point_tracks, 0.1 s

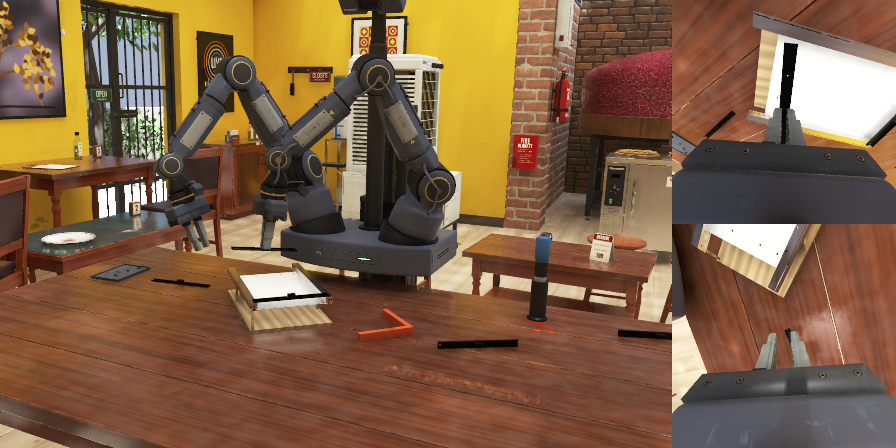R -362 55 1750, 34 93 15, -60 34 -72, 19. L -180 50 1673, -16 97 20, 45 25 -86, 7. Base. Camera 535, 2 -98 -20
0: (183.4, 201.9, 1.731)
1: (205.6, 241.0, 1.764)
2: (194.8, 246.2, 1.736)
10: (271.4, 197.0, 1.650)
11: (266.7, 244.0, 1.662)
12: (263.0, 241.1, 1.685)
base: (0.000, 0.000, 0.000)

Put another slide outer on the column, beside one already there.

0: (180.8, 204.1, 1.742)
1: (198.2, 244.4, 1.779)
2: (188.2, 248.8, 1.748)
10: (268.1, 199.8, 1.659)
11: (266.5, 246.4, 1.674)
12: (264.5, 244.5, 1.692)
